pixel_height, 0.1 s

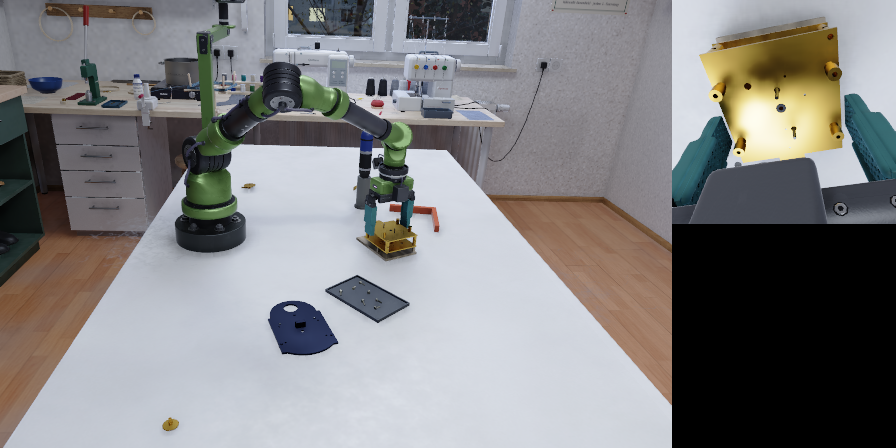R 148 514 1160, -1 100 0, -86 -1 -50, 94. Camera 571, 2 41 91, 100 -4 0

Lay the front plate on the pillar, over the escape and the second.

R387224060
